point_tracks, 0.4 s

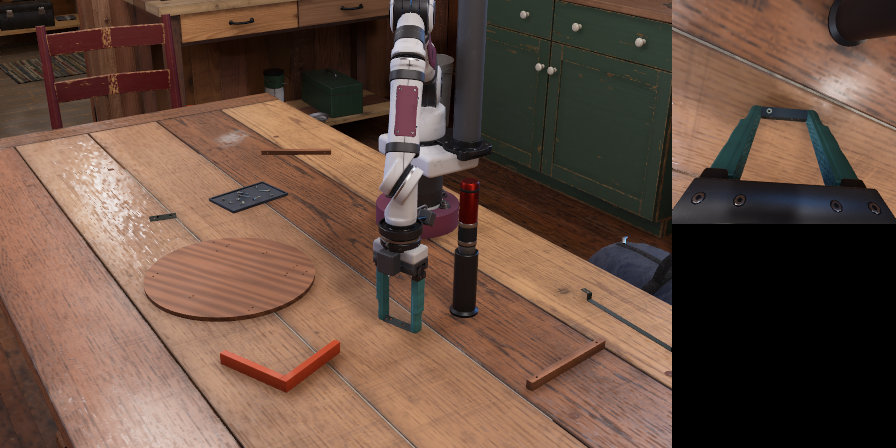R 104 154 1432, 2 91 42, 75 26 -60, 55. Camera 1509, -2 -91 -41
0: (399.4, 251.8, 1.382)
1: (380.7, 309.9, 1.455)
2: (417.2, 324.8, 1.409)

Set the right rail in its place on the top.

0: (403.5, 216.6, 1.370)
1: (387.4, 277.7, 1.441)
2: (418.3, 290.3, 1.399)
